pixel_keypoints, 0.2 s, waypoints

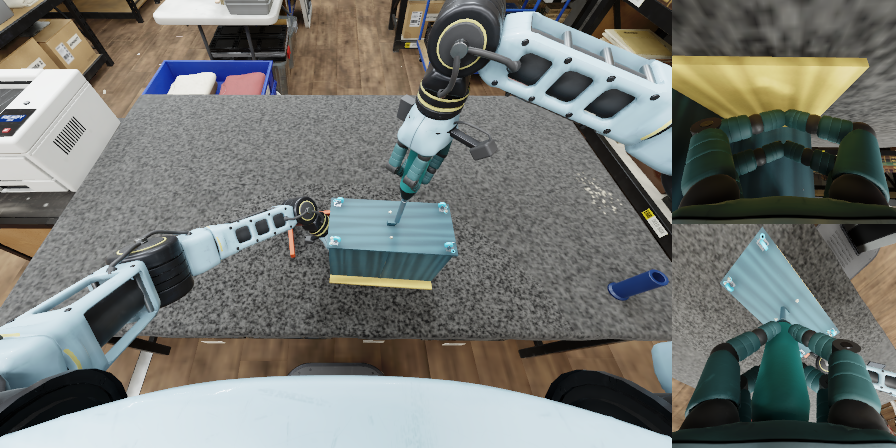R 131 -84 464, -1 52 86, -71 60 -37, 7, tips 22 -10 128, 19 12 129, -19 5 127, -19 -8 128. L 60 68 755, 67 44 61, 7 -84 53, 0, tips 19 6 108, 19 -5 108, -19 -6 108, -19 5 108. Base. Head 0 58. Camera 1458, 0 -53 -85

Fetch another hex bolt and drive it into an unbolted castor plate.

R594340509577423504569432509t497520489i500467478m500474480r500529479 L491507500t500497498i500503498m500504497r500496497 B500500500
